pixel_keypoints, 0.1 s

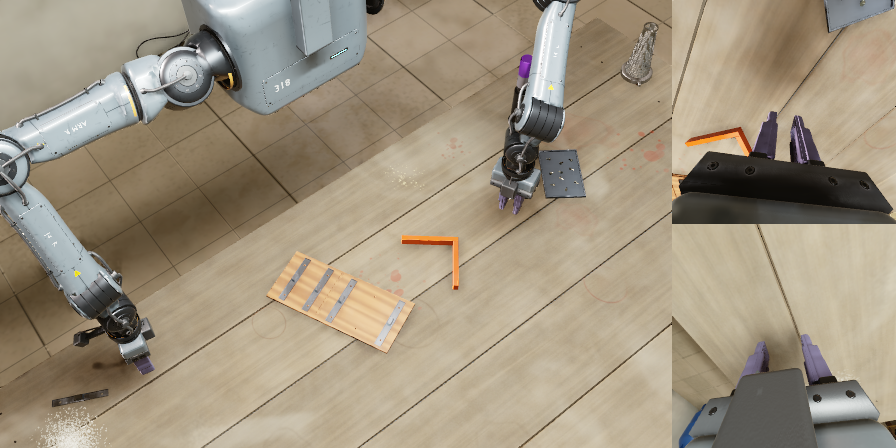R -408 281 1670, 7 57 82, 43 72 -54, 48. L 396 -45 1794, 7 58 81, 87 37 -33, 22. Base. Camera 1563, -7 -58 -81

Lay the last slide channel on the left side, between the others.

R266670495281689495287730495 L678419499 B500500500
